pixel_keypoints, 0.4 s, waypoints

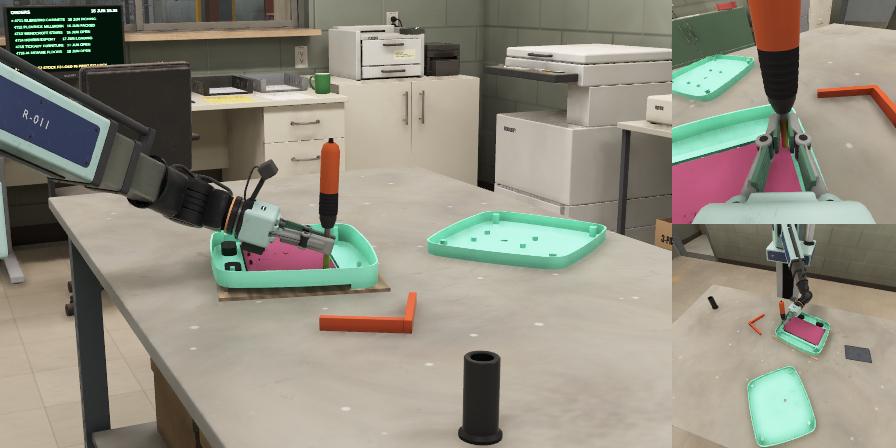R -18 31 1572, 96 29 3, -7 31 -95, 9. Base. Camera 473, -1 -97 -23

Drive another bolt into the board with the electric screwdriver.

R418509470484523497489529503 B500500500
